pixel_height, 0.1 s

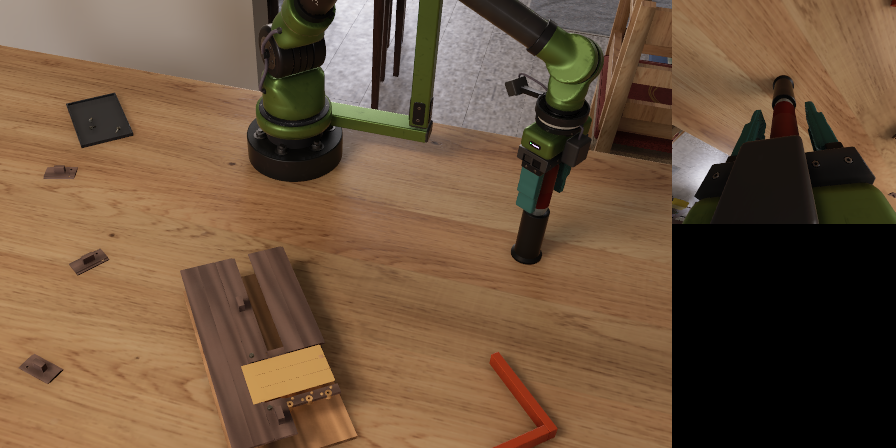R 302 728 862, -1 100 1, -74 0 -67, 58. Camera 856, 0 68 74, 100 -1 0

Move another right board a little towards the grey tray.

R541188133
